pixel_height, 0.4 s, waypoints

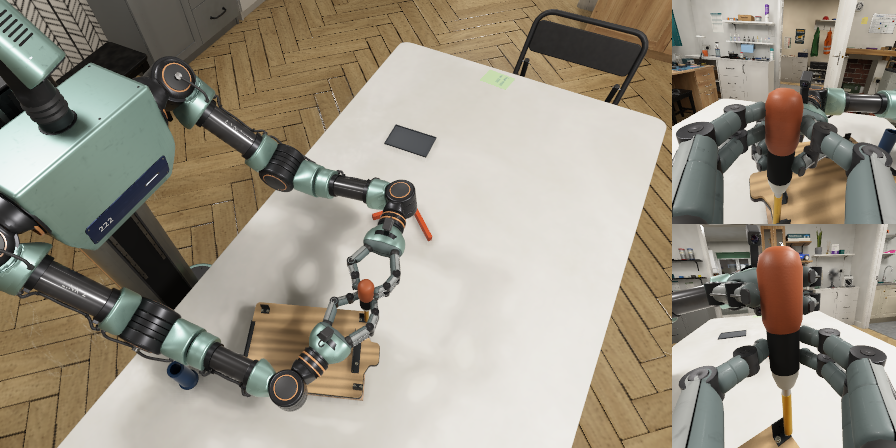R 15 877 386, 66 -5 75, 75 0 -66, 22, tips 0 -20 145, 12 19 146, -12 19 146. L 21 829 398, -37 2 -93, -93 0 37, 27, tips 0 22 144, 12 -22 146, -12 -23 146. Base. Camera 1088, -4 83 56, 100 5 0

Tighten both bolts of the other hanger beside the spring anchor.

R364301209499501501485t500531483i500472488m500474488 L366286256500500500485t500468484i500526489m500525491 B500500500
